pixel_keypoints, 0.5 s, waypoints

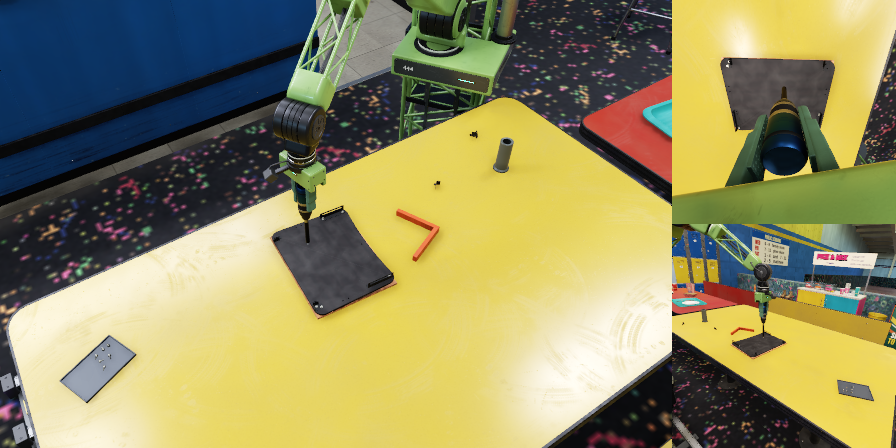R -75 -47 1397, 1 70 71, -69 -51 51, 36. Base. Camera 1971, -3 -68 -73

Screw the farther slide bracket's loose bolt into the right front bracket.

R431401541438458545434451533 B500500500
